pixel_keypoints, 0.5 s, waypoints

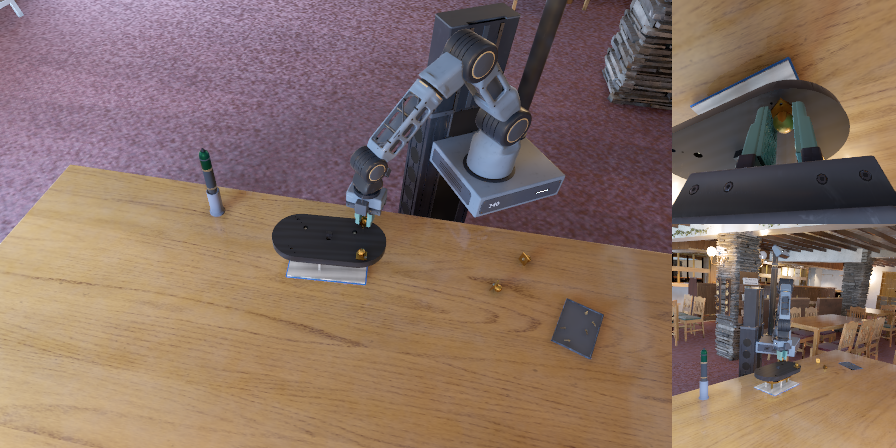R 79 -17 1320, 0 68 74, 93 27 -25, 20. Base. Camera 1088, 1 -68 -73

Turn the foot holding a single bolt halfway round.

R530444504522489503533494505 B500500500
